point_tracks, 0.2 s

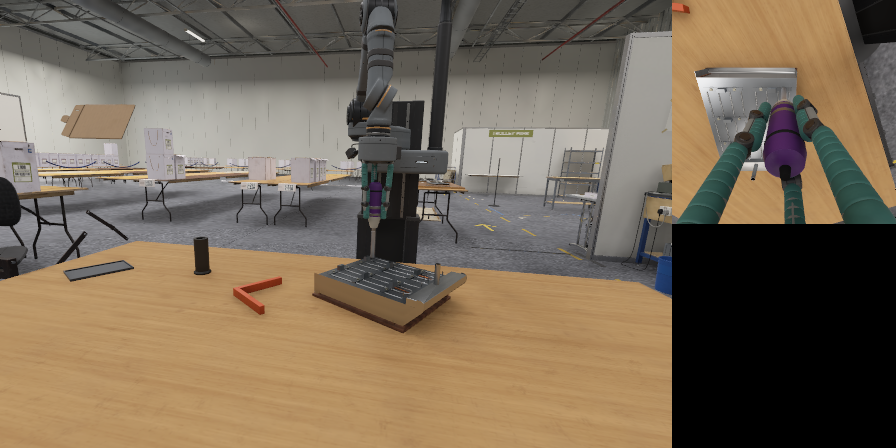R 105 -31 872, -2 98 20, -2 -20 98, 36. Base. Camera 1086, 2 -98 -19
0: (375.5, 167.2, 0.848)
1: (374.7, 213.5, 0.845)
2: (371.9, 210.1, 0.900)
base: (0.000, 0.000, 0.000)

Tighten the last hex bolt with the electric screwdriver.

0: (375.3, 168.3, 0.848)
1: (373.4, 213.5, 0.862)
2: (372.4, 212.2, 0.882)
